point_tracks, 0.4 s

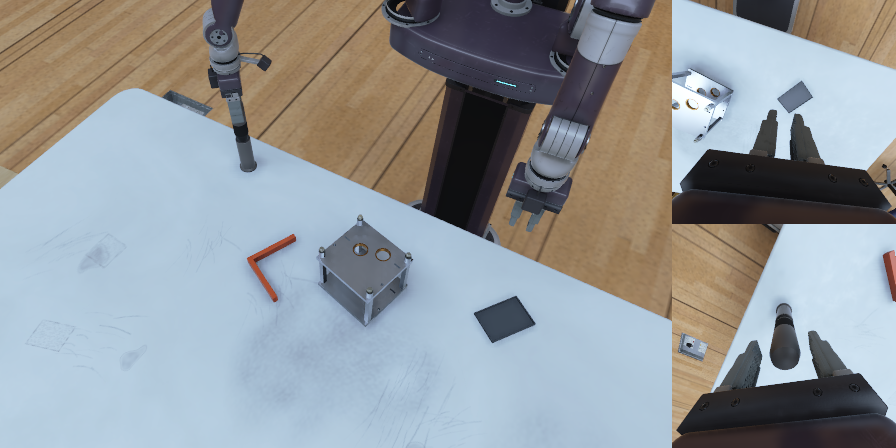R -246 -287 1298, 2 58 81, 18 80 -58, 66. L 357 -8 1001, 1 58 81, 90 34 -25, 22. Base. Camera 1863, 0 -58 -81
0: (226.4, 66.6, 1.200)
1: (234.1, 95.3, 1.322)
2: (236.7, 118.6, 1.273)
10: (541.9, 178.0, 0.904)
11: (533.0, 222.6, 0.996)
12: (511.2, 215.1, 1.007)
base: (0.000, 0.000, 0.000)

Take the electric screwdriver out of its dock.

0: (229.8, 80.1, 1.231)
1: (236.7, 107.0, 1.354)
2: (239.4, 130.2, 1.304)
10: (541.9, 178.0, 0.904)
11: (532.9, 222.7, 0.996)
12: (511.2, 215.2, 1.007)
